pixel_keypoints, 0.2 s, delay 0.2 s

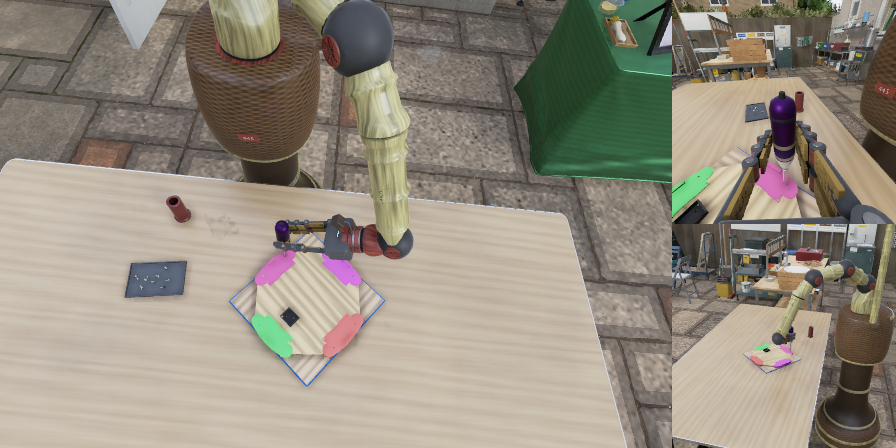R -129 32 874, -94 -2 33, 17 -88 44, 34. Base. Camera 959, 8 -44 -89

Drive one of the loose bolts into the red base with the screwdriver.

R492516482445524486449502480
